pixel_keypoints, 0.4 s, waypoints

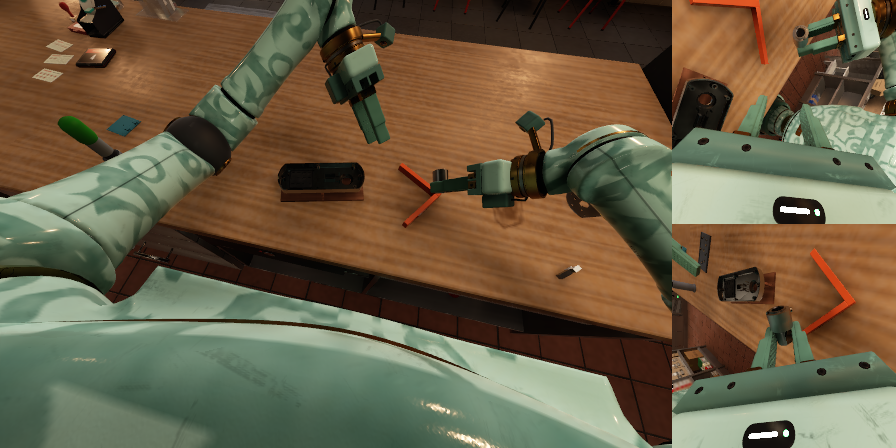R 208 -73 442, -57 -1 82, 82 -7 57, 21. L 72 -159 403, 44 81 38, 20 33 -92, 46. Base. Camera 507, 0 -41 -91

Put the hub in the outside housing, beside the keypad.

R655427498579450484583446461 L530277514562382495551383487
